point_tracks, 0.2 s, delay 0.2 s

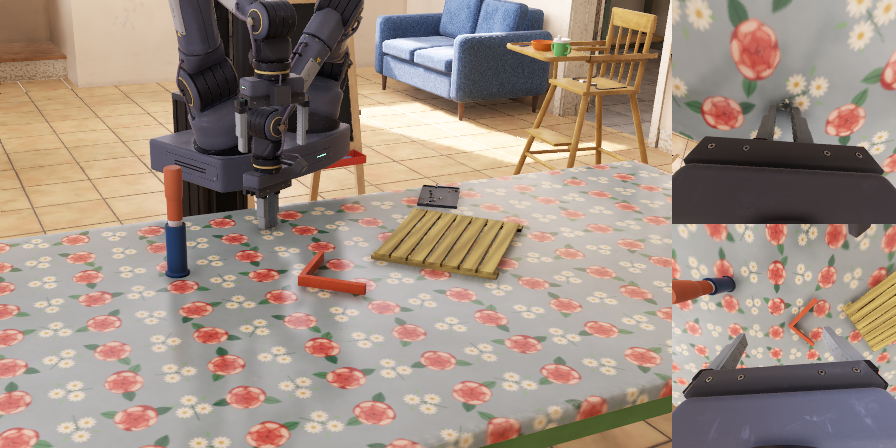R -118 -154 1586, -2 93 36, 87 -16 47, 110. L -151 -6 1889, -2 94 35, -60 27 -75, 22. Base. Camera 1446, 2 -93 -36
0: (271.2, 76.6, 1.543)
1: (239.7, 144.6, 1.556)
2: (302.5, 136.6, 1.616)
10: (266.4, 168.8, 1.846)
11: (260.8, 223.1, 1.873)
12: (273.2, 218.0, 1.904)
base: (0.000, 0.000, 0.000)

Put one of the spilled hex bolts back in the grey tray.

0: (271.1, 76.6, 1.543)
1: (239.6, 144.6, 1.556)
2: (302.5, 136.6, 1.616)
10: (266.5, 170.3, 1.848)
11: (262.2, 223.9, 1.878)
12: (271.8, 219.9, 1.902)
